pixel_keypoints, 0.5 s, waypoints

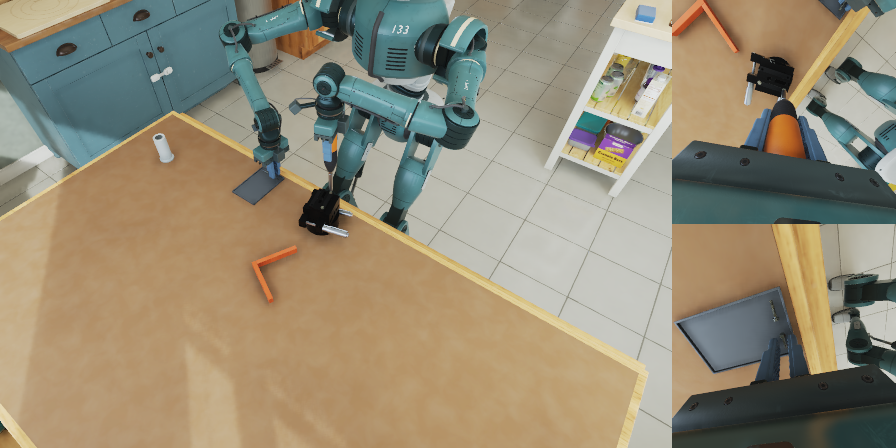R -202 -169 1424, 0 64 77, 65 -59 49, 13. L -15 -191 1137, 0 64 77, 29 -74 61, 36. Base. Camera 1019, 0 -64 -77

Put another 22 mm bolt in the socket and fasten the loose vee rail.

R434382503 L493328493497378491491394496 B500500500
